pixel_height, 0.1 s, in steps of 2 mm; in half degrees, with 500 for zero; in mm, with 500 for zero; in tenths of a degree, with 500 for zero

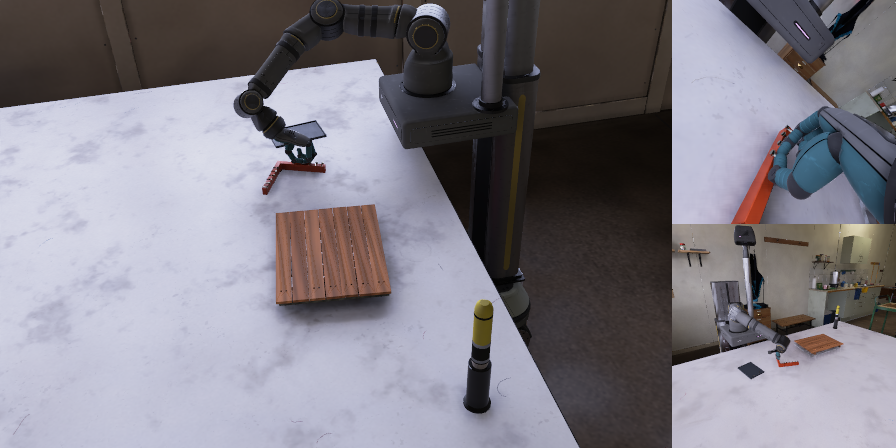R -148 1024 1657, 11 99 -2, 97 -11 -23, 0, tips 15 32 90, 16 43 92, 6 38 53. Base. Camera 1802, -4 59 80, 100 6 0

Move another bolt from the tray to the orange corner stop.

R303164389500500500501t501504498i501495497m500500500
